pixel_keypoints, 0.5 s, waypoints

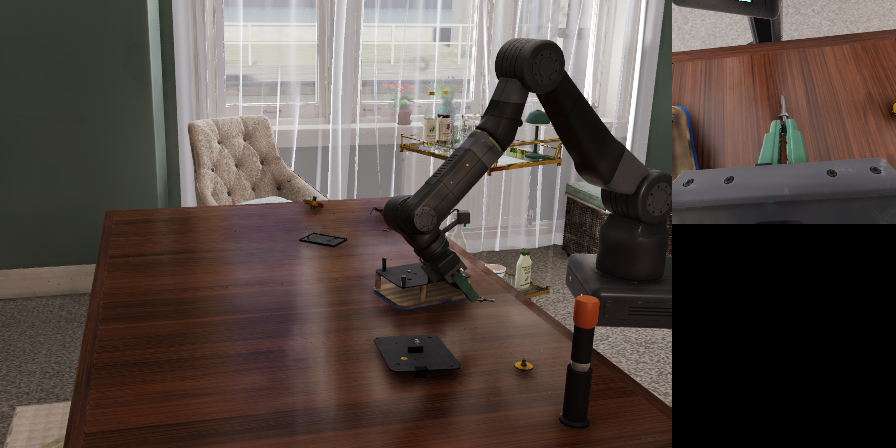R 278 144 1574, 62 73 27, 17 21 -96, 6. Base. Camera 1403, 1 -96 -27

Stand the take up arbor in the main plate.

R604459530611541520615543524
